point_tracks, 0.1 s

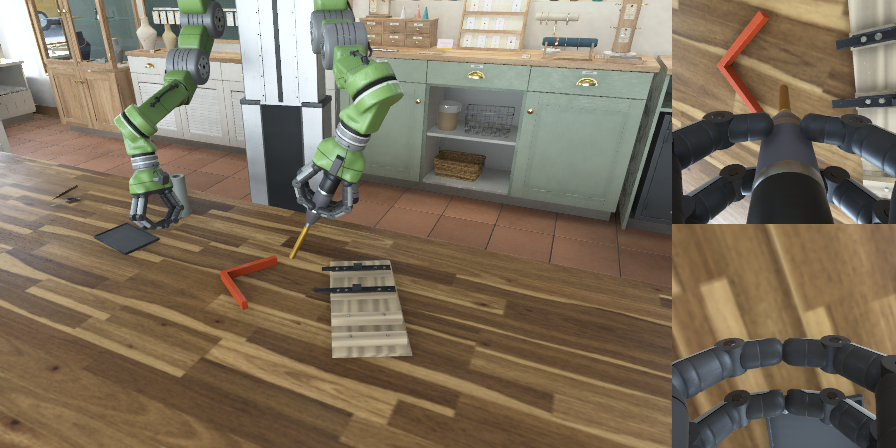R -420 14 1157, 17 97 18, -69 25 -68, 0, tips 18 -7 129, 18 6 128, -18 7 129, -18 -7 129. L -38 -29 916, -40 76 51, 89 46 3, 14, tips 19 16 130, 18 -14 130, -18 -9 129, -18 11 130. Base. Camera 589, -1 -89 -46
0: (148.8, 179.8, 1.135)
1: (164.5, 227.8, 1.164)
2: (156.8, 229.9, 1.150)
3: (0.018, -0.007, 0.129)
4: (0.018, 0.006, 0.128)
5: (-0.018, 0.007, 0.129)
6: (-0.018, -0.007, 0.129)
10: (340.9, 155.4, 0.854)
11: (323.0, 211.7, 0.916)
12: (307.0, 203.5, 0.915)
13: (0.019, 0.016, 0.130)
14: (0.018, -0.014, 0.130)
15: (-0.018, -0.009, 0.129)
16: (-0.018, 0.011, 0.130)
base: (0.000, 0.000, 0.000)

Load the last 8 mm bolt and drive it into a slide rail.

0: (156.2, 178.6, 1.129)
1: (173.5, 226.7, 1.154)
2: (167.5, 228.6, 1.136)
3: (0.018, -0.006, 0.128)
4: (0.018, 0.005, 0.127)
5: (-0.018, 0.004, 0.127)
6: (-0.018, -0.004, 0.127)
10: (309.3, 146.3, 0.847)
11: (292.7, 200.0, 0.917)
12: (283.1, 195.7, 0.915)
13: (0.019, 0.009, 0.125)
14: (0.019, -0.002, 0.122)
15: (-0.017, -0.006, 0.127)
16: (-0.017, 0.004, 0.126)
